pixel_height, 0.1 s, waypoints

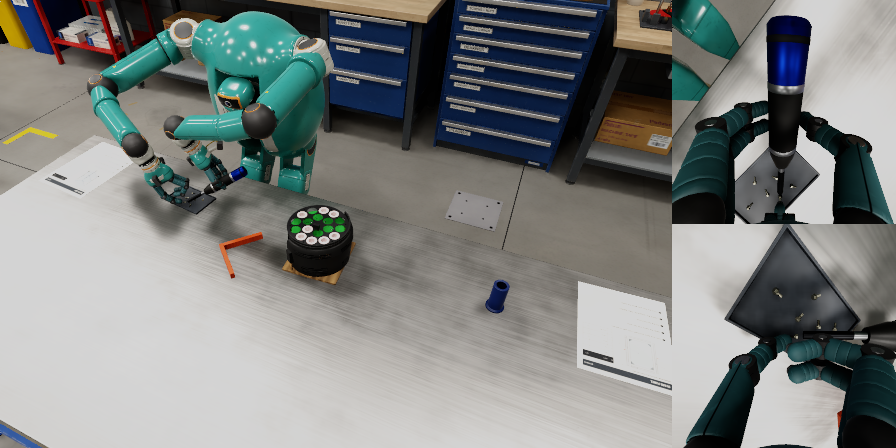R -530 988 1215, 32 95 6, 93 -33 17, 0, tips 0 0 146, 12 11 108, -12 11 109. L -379 933 1243, 42 90 8, 17 0 -98, 28, tips 0 23 145, 12 -22 146, -12 -22 146. Base. Camera 1007, 0 67 74, 100 1 0

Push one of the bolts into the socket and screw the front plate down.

R178199019500499500500t500499500i500501500m500500500 L221180074500498499486t500476490i500520493m500519493 B500500500
